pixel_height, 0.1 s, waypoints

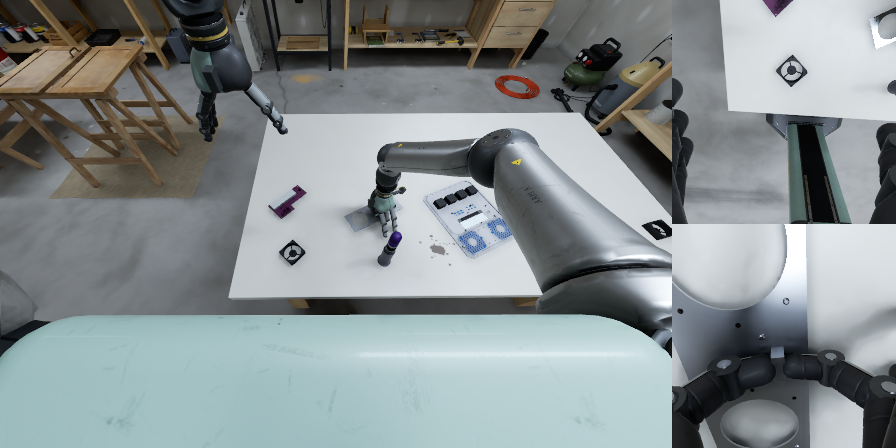R 167 760 468, 2 100 -4, 49 -5 -87, 2, tips 0 -14 129, 23 81 144, 0 6 130, -23 83 143. L -188 304 404, 0 100 0, 100 0 0, 126, tips 0 76 145, 23 -74 147, 0 -74 147, -23 -74 147. Base. Head 0 60. Camera 771, 0 87 49, 100 0 0

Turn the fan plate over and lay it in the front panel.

R377215011500501500498t500507496i500497501m500489493r500500500 L244126467 B500501500 E500499
